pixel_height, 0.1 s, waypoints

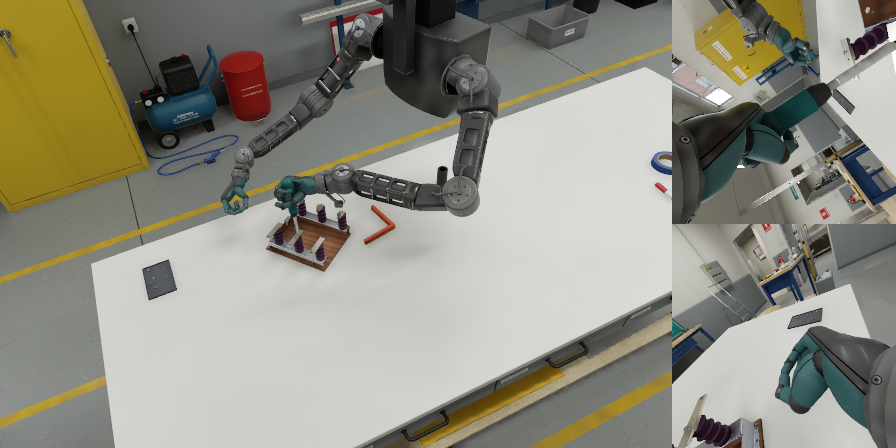R -439 1235 1277, 43 50 -75, -89 8 -45, 0, tips 18 39 106, 19 50 107, 7 43 70, -10 40 62. L -270 1040 1110, -72 8 -69, 69 -5 -72, 0, tips 36 -62 103, 20 -35 71, 6 -34 71, -9 -31 65. Base. Camera 1340, -6 71 70, 100 8 0

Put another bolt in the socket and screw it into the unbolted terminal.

R239214106500500500500t500501500i500499500m500500500r500500500 L272197328502500500500t499497499i502491486m501489486r499489491 B500500500
